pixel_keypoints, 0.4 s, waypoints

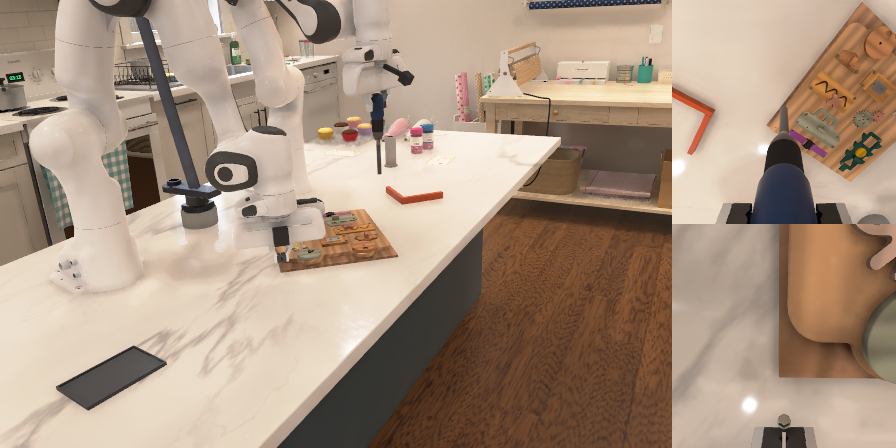R -121 71 1316, 6 93 35, 98 -13 17, 2. L 102 -297 1485, 8 94 34, -67 30 -68, 34. Camera 567, -6 -94 -35

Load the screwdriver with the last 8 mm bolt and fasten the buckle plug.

R439465496438544497451541497 L537247493534324495544319491
